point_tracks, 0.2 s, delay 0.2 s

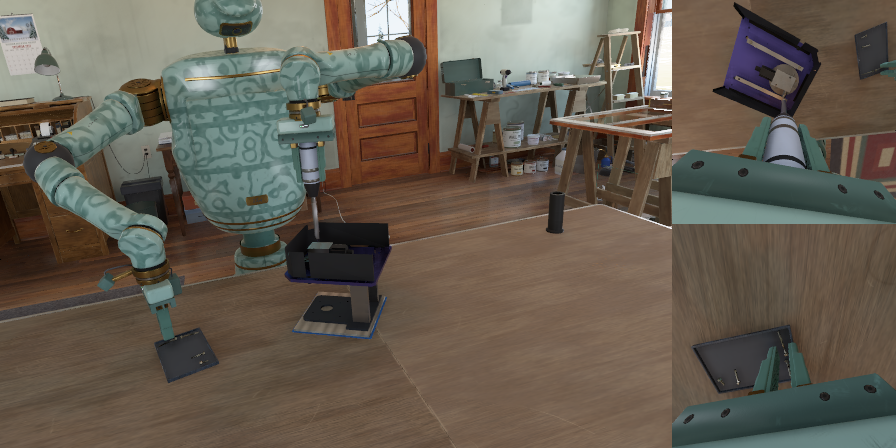R -348 220 974, 9 93 35, -50 -26 83, 15. L -52 -101 990, 8 94 33, -99 5 10, 36. Base. Camera 537, -9 -94 -34
0: (152.8, 277.5, 0.933)
1: (167.6, 333.4, 0.960)
2: (164.1, 326.0, 0.989)
10: (304.0, 116.5, 0.950)
11: (296.7, 175.5, 0.993)
12: (323.4, 173.8, 0.987)
base: (0.000, 0.000, 0.000)

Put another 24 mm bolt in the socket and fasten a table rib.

0: (152.8, 277.5, 0.933)
1: (167.6, 333.3, 0.960)
2: (164.1, 325.9, 0.989)
10: (304.2, 121.3, 0.953)
11: (299.3, 179.8, 0.995)
12: (321.1, 178.4, 0.990)
